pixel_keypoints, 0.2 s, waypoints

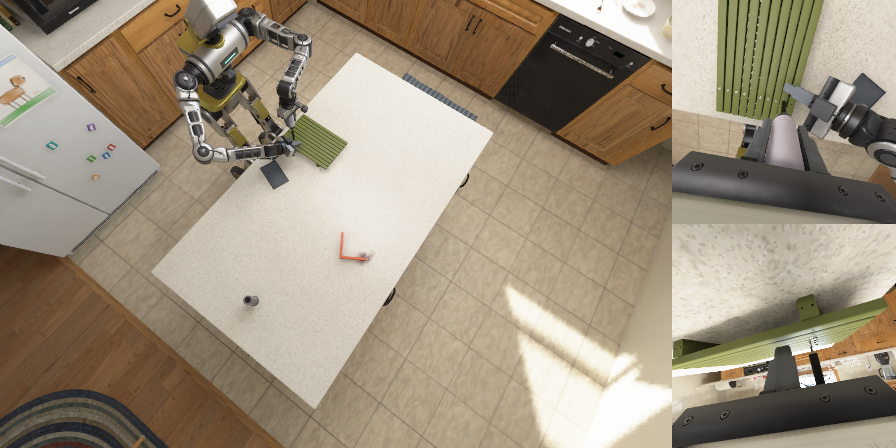R -202 -431 1500, 57 -37 74, -70 -69 18, 0. L -220 -499 1368, -4 30 95, -59 76 -27, 34. Base. Camera 1364, 4 -30 -95

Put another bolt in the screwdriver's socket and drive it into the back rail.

R446384500 L450320501451349502456341499 B500500500
